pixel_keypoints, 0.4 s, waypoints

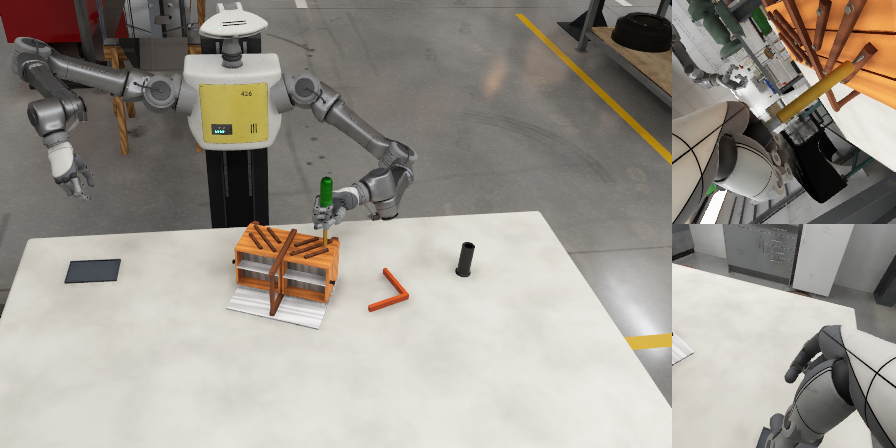R -668 -88 1787, 36 65 67, 10 68 -72, 24, tips 15 23 122, 17 79 123, 7 47 80, -11 44 71. L -41 12 1721, -31 62 -72, 95 14 -29, 0, tips 23 -65 115, 22 -42 71, 6 -40 72, -11 -39 64. Base. Camera 1333, 5 -80 -60

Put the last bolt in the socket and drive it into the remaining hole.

R228403500t501500500m500500500r500500500 L498464501487505501480504501t502494495i501492490m500490492r500492494 B500500500
